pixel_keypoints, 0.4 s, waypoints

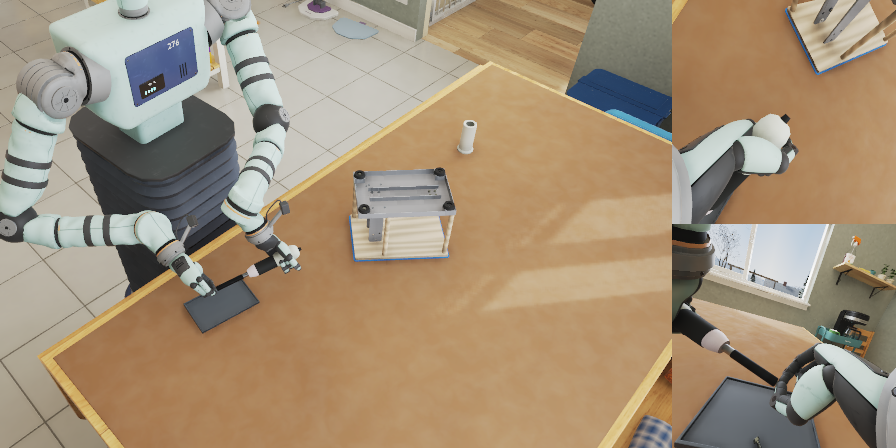R -275 154 1350, 57 61 56, 31 47 -83, 0, tips 16 35 89, 16 44 91, 6 38 53. L -95 119 1351, 52 83 -19, -5 -19 -98, 0, tips 30 -55 85, 16 -30 60, 5 -29 59. Base. Camera 1892, 1 -69 -72

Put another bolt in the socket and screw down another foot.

R343545514379597500379602499t500504498i501495497 L431510500457576500458577500t498491494i502492481m500489487 B500500500
